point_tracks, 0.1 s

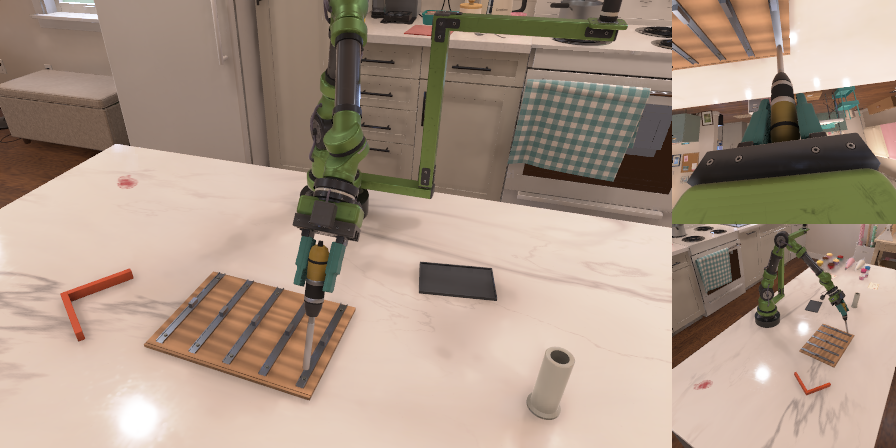R -32 86 733, -22 97 -14, 95 18 -24, 35. Camera 632, -1 -84 -54
0: (331.6, 203.3, 0.749)
1: (296.8, 276.3, 0.740)
2: (331.2, 284.0, 0.726)

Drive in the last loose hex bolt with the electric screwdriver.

0: (333.4, 193.2, 0.748)
1: (311.0, 268.9, 0.742)
2: (323.6, 271.6, 0.737)
